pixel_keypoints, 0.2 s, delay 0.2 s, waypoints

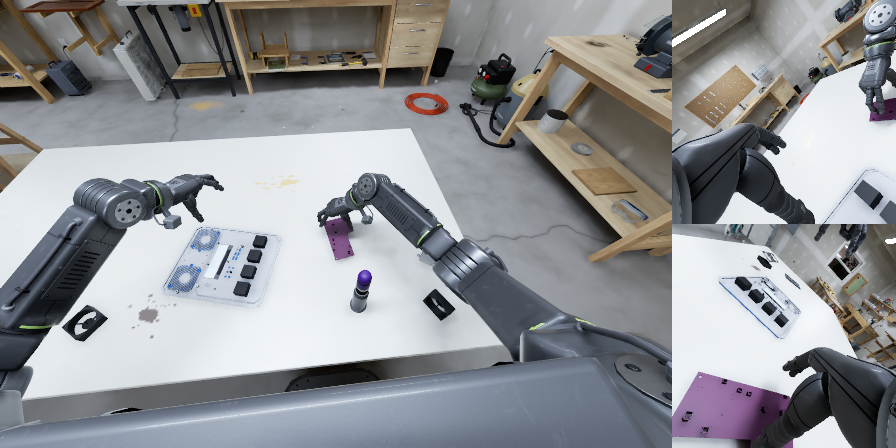R 0 3 765, -1 58 82, -99 -12 8, 81, tips 13 -8 104, 20 87 105, 5 87 105, -9 33 56, -18 32 50. L -309 -52 586, 8 37 93, -32 89 -32, 77, tips 12 5 105, 20 -84 105, 5 -84 105, -8 -34 56, -18 -32 50. Base. Head -6 54. Camera 1450, 0 -59 -81

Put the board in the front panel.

R499464503515504503484498503t500500500i500500500m500500500r499501500l500501500 L339425501362495498384440503t500501500i500500500m500500500r500499499l501500499 B500500501 E499504
